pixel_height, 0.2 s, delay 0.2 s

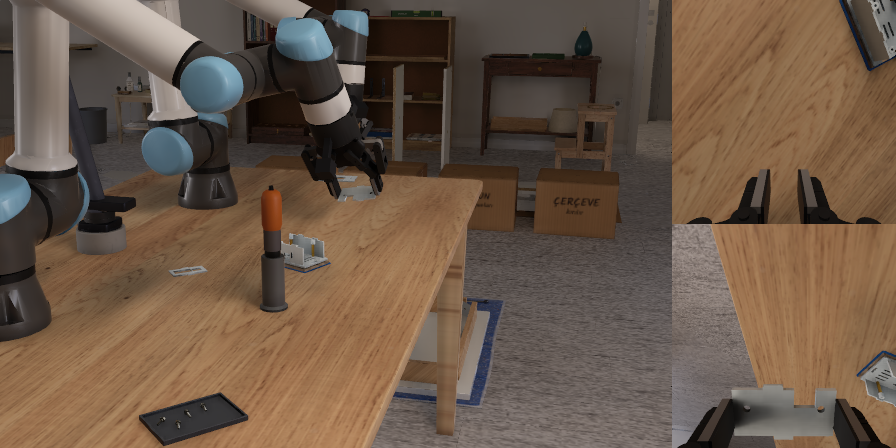R 32 319 1394, 29 88 37, -93 17 34, 65. L 11 343 1812, -7 99 -9, -92 -10 -37, 19. Camera 524, 0 27 96, 100 0 0

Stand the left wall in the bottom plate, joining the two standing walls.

R341186182522515495491 L346150202477466533501
